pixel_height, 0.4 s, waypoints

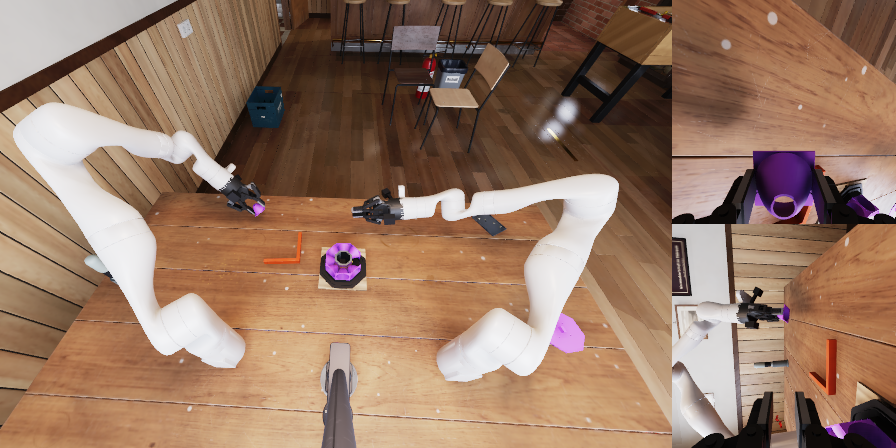R 82 657 569, -98 18 5, 18 98 -1, 18. L -314 715 650, 55 83 -3, 81 -52 29, 45. Camera 819, 0 79 62, 100 0 0

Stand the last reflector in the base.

R358211163501500501500 L275207121470466475495
